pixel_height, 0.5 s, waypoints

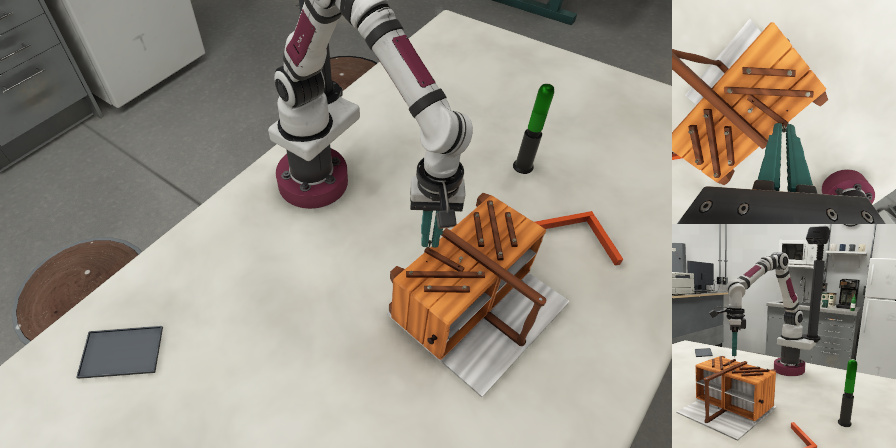R 121 732 549, -1 100 -1, -100 -1 9, 6. Camera 921, -5 78 63, 100 6 0

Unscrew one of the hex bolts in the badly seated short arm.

R431240187500500500499
